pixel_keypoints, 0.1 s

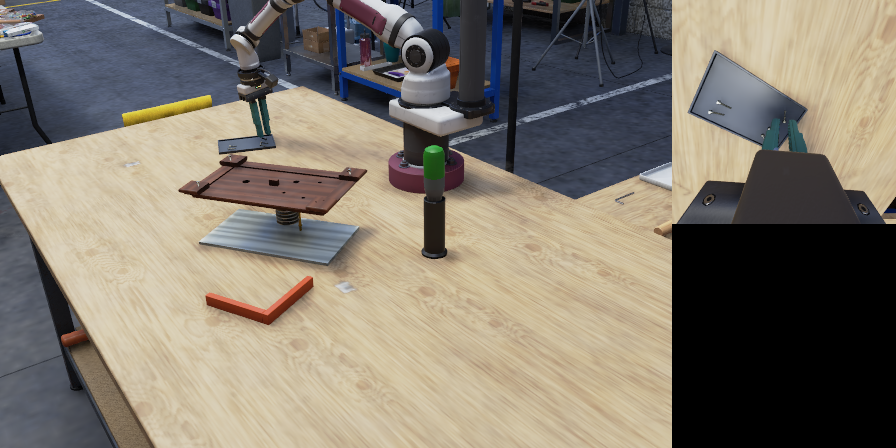R -192 -246 1929, 14 85 50, 77 -41 48, 12. Camera 667, -6 -89 -45

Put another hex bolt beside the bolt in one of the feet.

R418297500422364500432358500
